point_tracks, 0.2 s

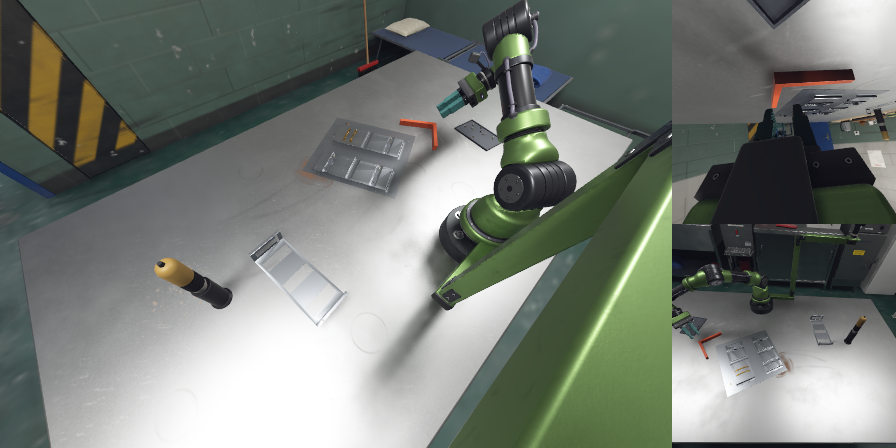R 374 -399 785, -73 40 56, 7 85 -52, 26. Camera 531, 0 -52 -85
0: (479.0, 83.5, 0.718)
1: (439.8, 105.3, 0.797)
2: (444.0, 113.1, 0.773)

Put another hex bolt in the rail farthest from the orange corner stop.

0: (487.7, 91.4, 0.712)
1: (447.1, 106.5, 0.799)
2: (447.5, 114.1, 0.776)
